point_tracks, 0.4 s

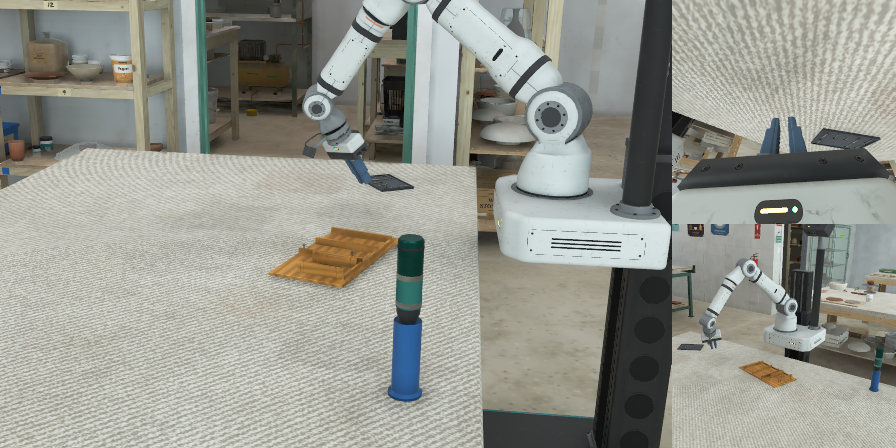R 68 -112 2064, 48 77 42, -56 -10 82, 11. Base. Camera 1335, 1 -95 -30
0: (339.3, 137.2, 2.013)
1: (366.7, 177.3, 2.051)
2: (359.2, 176.6, 2.077)
base: (0.000, 0.000, 0.000)

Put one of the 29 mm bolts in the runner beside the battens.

0: (341.9, 144.4, 2.105)
1: (375.8, 175.2, 2.146)
2: (370.3, 173.4, 2.173)
